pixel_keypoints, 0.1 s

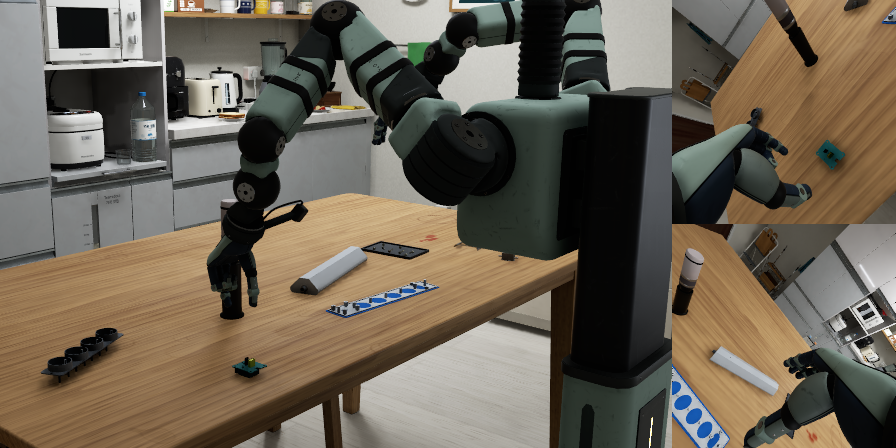R 124 -170 1787, -1 98 22, -77 -15 62, 81, tips 13 -10 103, 18 89 104, 3 89 105, -11 90 102. L -154 121 1369, 16 98 8, 75 -7 -66, 30, tips 13 -10 104, 12 -68 105, 5 -37 62, -9 -34 56. Base. Camera 1326, 1 -97 -23

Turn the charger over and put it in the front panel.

R573307513591395513552389512 L390528527414635528395636525t499500500i500500500m500500500r500500500 B500500500
